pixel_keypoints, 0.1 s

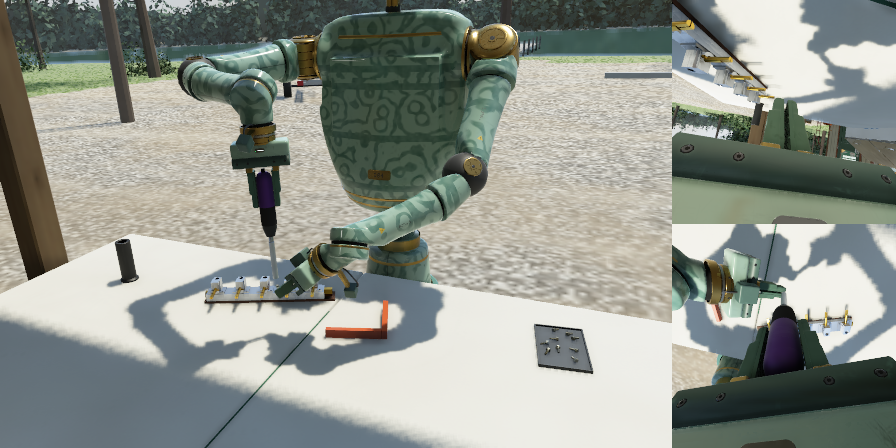R -140 -48 1034, 7 94 33, -99 9 -5, 32. L -114 143 1100, -67 50 54, -43 33 -84, 3. Base. Camera 618, -4 -93 -35

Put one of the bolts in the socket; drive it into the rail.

R423377502435465501425466502 L482560500444600503448595498 B500500500
